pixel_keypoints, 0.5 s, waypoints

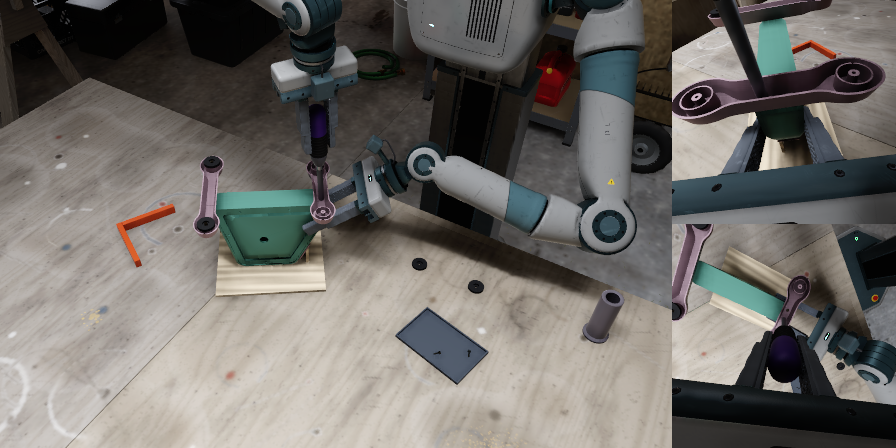R -31 -144 1073, 2 65 76, 92 -30 23, 33. L -53 -12 1234, -86 41 31, -8 -71 70, 47. Base. Camera 976, 0 -72 -70

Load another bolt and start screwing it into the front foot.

R480294500469382501492372500 L524452501472476499473505504 B500500500
